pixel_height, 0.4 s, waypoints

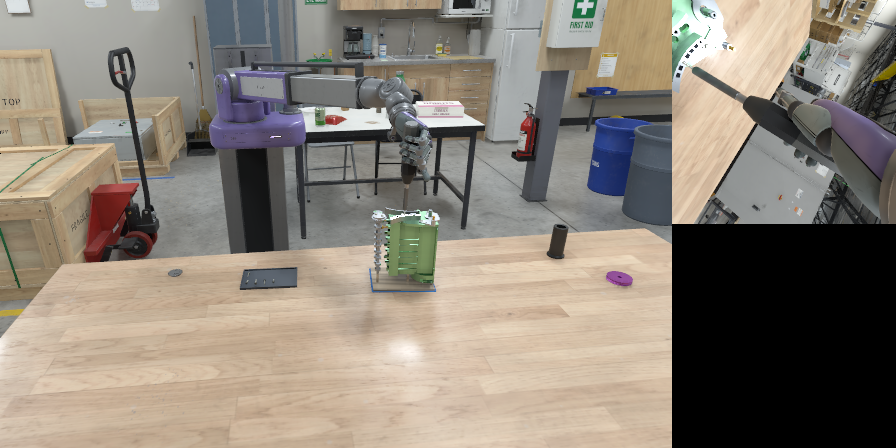R 138 316 988, -52 43 -74, 85 19 -49, 0, tips 65 96 79, 21 45 90, 5 36 84, -11 33 78, -28 42 74. Base. Camera 659, -1 42 91, 100 1 0

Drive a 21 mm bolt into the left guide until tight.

R400166342500501499500t499499501i500498496m500500495r500499495l500500500 B500500500
